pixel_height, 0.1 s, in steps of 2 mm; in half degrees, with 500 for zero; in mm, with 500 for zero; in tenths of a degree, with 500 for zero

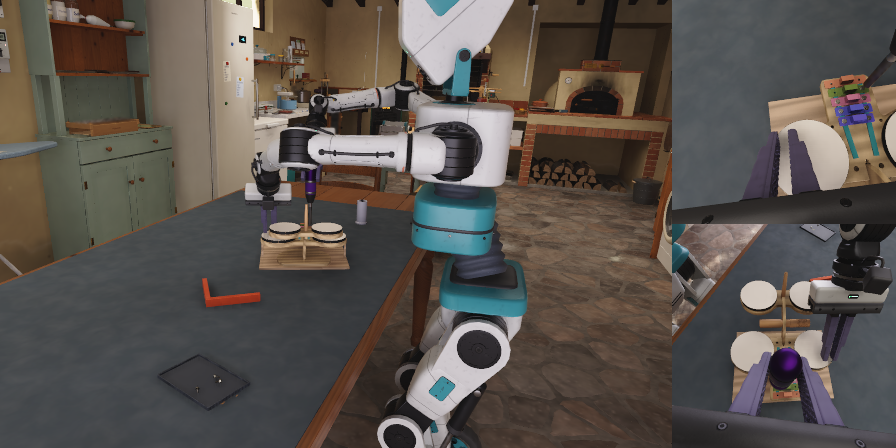R -68 309 1500, -5 80 -60, -100 0 8, 35. L -188 457 1428, -5 86 50, 99 0 11, 13. Base. Camera 1311, 1 29 96, 100 -4 0

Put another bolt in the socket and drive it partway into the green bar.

R309174504500500500490 L269228425500500500501 B500500500
